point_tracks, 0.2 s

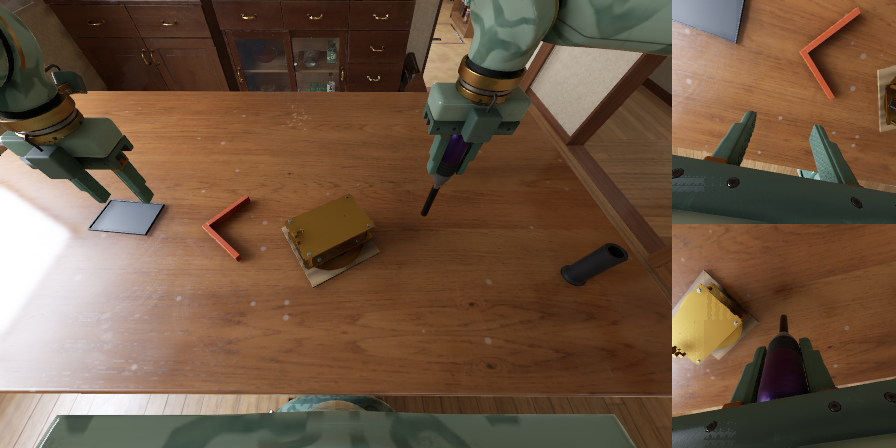R 178 -94 418, -1 57 82, 100 0 0, 34. L -337 -47 410, 0 57 82, 100 0 0, 60. Base. Head 0 55. Camera 532, 0 -57 -82
0: (480.2, 90.2, 0.320)
1: (429.0, 164.2, 0.418)
2: (462.5, 164.4, 0.418)
10: (54.0, 126.6, 0.312)
11: (146.6, 193.2, 0.410)
12: (96.2, 193.0, 0.410)
base: (0.000, 0.000, 0.000)
head: (-0.001, 0.960)

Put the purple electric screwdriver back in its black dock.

0: (480.9, 89.6, 0.320)
1: (439.9, 163.9, 0.418)
2: (452.4, 164.0, 0.418)
10: (54.4, 126.5, 0.312)
11: (146.9, 193.1, 0.410)
12: (96.3, 192.9, 0.410)
base: (-0.001, -0.053, 0.001)
